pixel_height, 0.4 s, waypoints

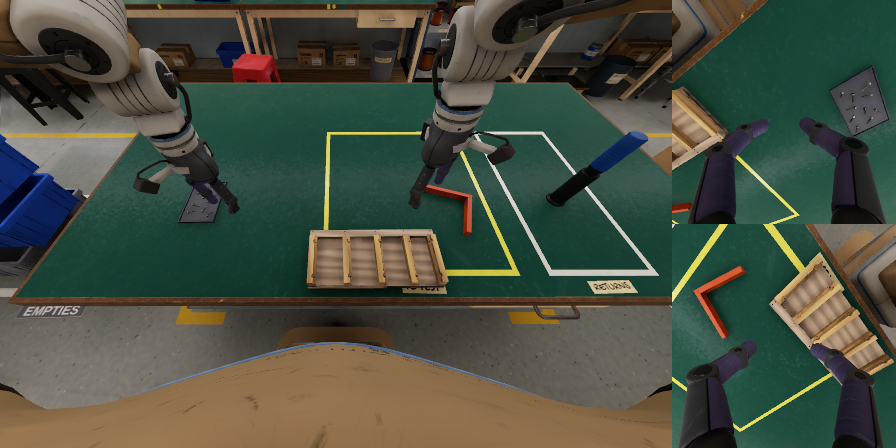R 181 333 293, 10 99 0, -69 7 -72, 63, tips 0 -40 146, 0 39 147. L -241 372 290, 0 100 0, -87 0 50, 35, tips 0 26 146, 0 -26 146. Base. Head 0 57. Camera 514, 0 84 54, 100 0 0

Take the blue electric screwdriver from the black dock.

R461151240497448508521t500488500i500513500 L220203142500501500501t500500500i500500500 B500500500
